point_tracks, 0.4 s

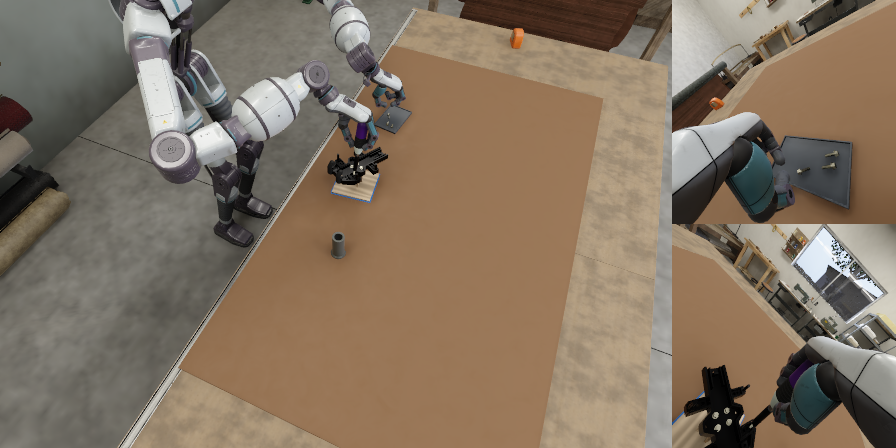R 70 -254 1472, 10 75 66, 95 12 -28, 25, tips 22 37 152, 33 83 154, 9 83 153. L 209 -473 1884, 0 59 81, -98 15 -11, 2, tips 25 -42 133, 27 -75 135, 9 -54 92. Base. Camera 2033, 0 -59 -80
0: (354.7, 106.8, 1.393)
1: (350.4, 141.2, 1.478)
2: (364.2, 142.3, 1.466)
3: (0.022, 0.037, 0.152)
4: (0.033, 0.083, 0.154)
5: (0.009, 0.083, 0.153)
10: (389.8, 79.9, 1.787)
11: (384.4, 105.3, 1.883)
12: (389.8, 104.6, 1.885)
13: (0.025, -0.042, 0.133)
14: (0.027, -0.075, 0.135)
15: (0.009, -0.054, 0.092)
base: (0.000, 0.000, 0.000)

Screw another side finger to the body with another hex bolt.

0: (354.6, 108.4, 1.398)
1: (352.7, 142.7, 1.481)
2: (361.9, 143.5, 1.472)
3: (0.023, 0.060, 0.144)
4: (0.031, 0.072, 0.152)
5: (0.008, 0.070, 0.148)
10: (389.7, 79.8, 1.787)
11: (384.4, 105.3, 1.883)
12: (389.6, 104.6, 1.885)
